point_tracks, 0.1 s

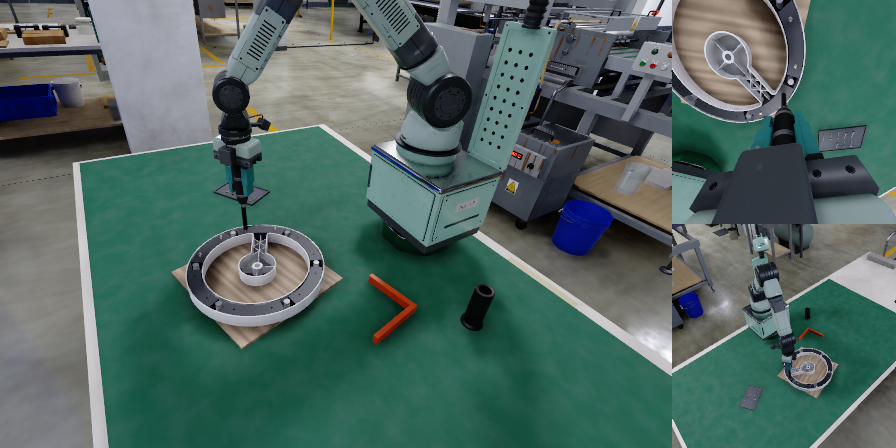R -225 -87 867, -6 81 58, -92 -27 28, 29. Camera 616, 6 -81 -58
0: (235.3, 138.8, 0.797)
1: (249.1, 189.0, 0.860)
2: (231.6, 184.0, 0.874)

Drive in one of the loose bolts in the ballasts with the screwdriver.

0: (235.7, 139.8, 0.798)
1: (244.2, 188.4, 0.865)
2: (236.6, 186.2, 0.871)
